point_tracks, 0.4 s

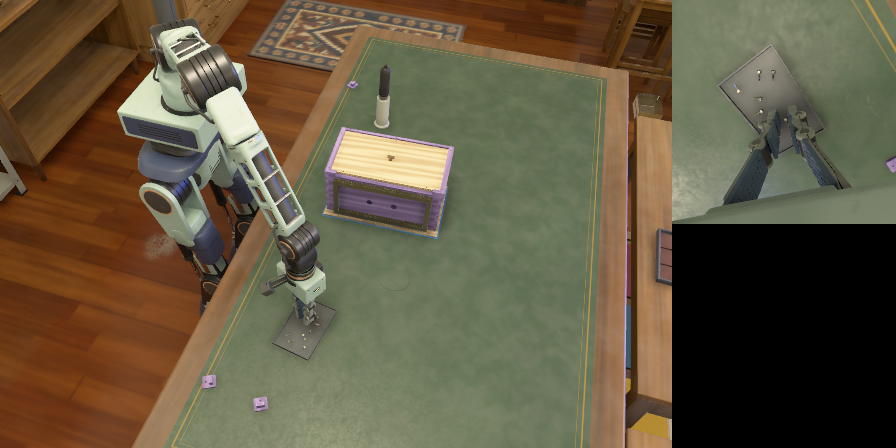R -74 212 1385, 1 64 77, -69 -55 47, 13. Base. Camera 2000, -1 -64 -77
0: (301.1, 284.3, 1.293)
1: (308.4, 317.3, 1.378)
2: (298.9, 308.5, 1.393)
base: (0.000, 0.000, 0.000)

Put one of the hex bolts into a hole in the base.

0: (301.9, 287.5, 1.300)
1: (309.1, 320.2, 1.384)
2: (299.7, 311.4, 1.400)
